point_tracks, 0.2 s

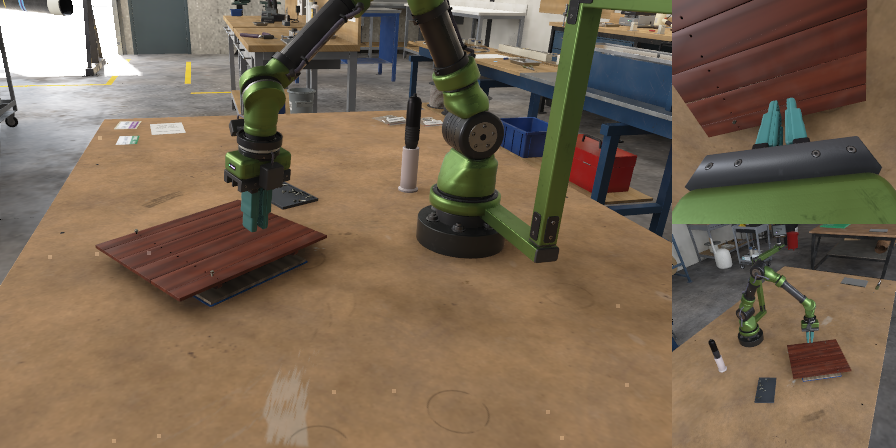R -134 -5 928, -12 87 48, 74 -25 63, 11. Camera 459, 2 -92 -40
0: (258.0, 152.5, 0.870)
1: (246.7, 222.1, 0.918)
2: (262.1, 217.5, 0.937)

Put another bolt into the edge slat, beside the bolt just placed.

0: (262.2, 142.0, 0.900)
1: (254.2, 210.7, 0.948)
2: (271.5, 208.2, 0.960)
